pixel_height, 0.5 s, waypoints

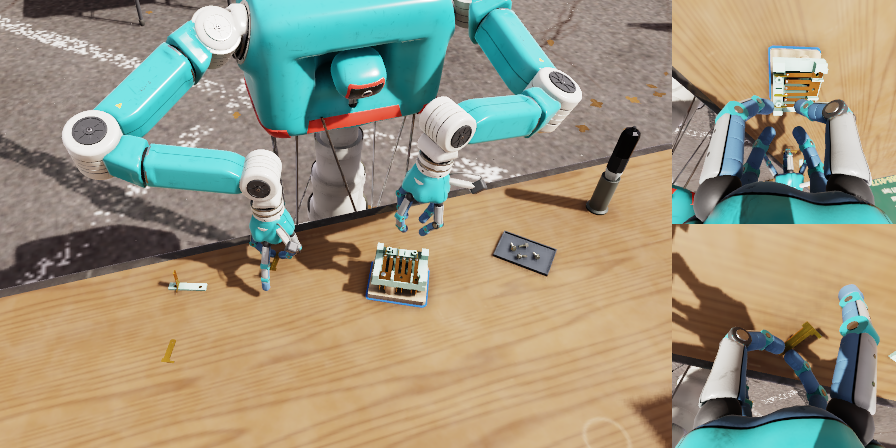R -107 889 756, 8 100 -1, -97 8 24, 5, tips 0 -9 111, 75 0 122, 0 10 112, -84 0 118. L 151 773 743, -15 99 -6, 61 4 -79, 34, tips 0 24 123, 24 0 123, 0 -24 123, -24 0 124. Base. Camera 922, 1 72 69, 100 -1 0

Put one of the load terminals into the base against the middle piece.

R300247067479424471495t500504497i500500500m500492494r499500499 L392203208515507565501t500501501i501500500m500499500r499500500
